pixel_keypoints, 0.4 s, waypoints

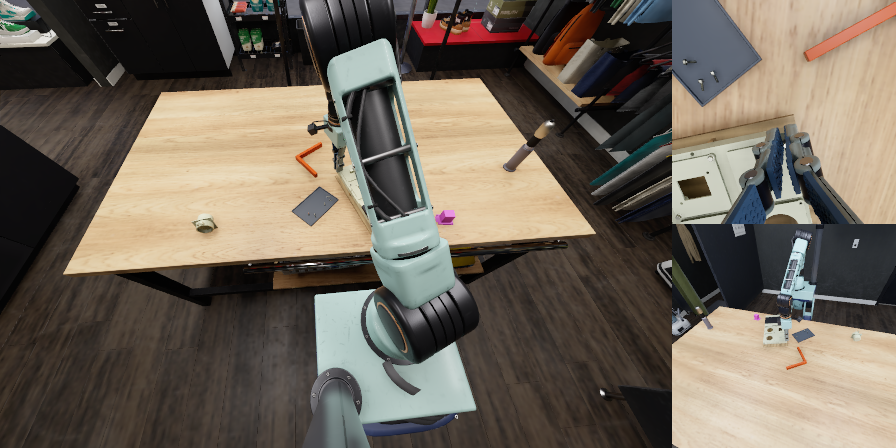R 8 -212 817, 0 51 86, -47 -76 45, 5. Base. Camera 1428, 0 -50 -86

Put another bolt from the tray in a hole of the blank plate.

R502372508501414510501410504 B500500500
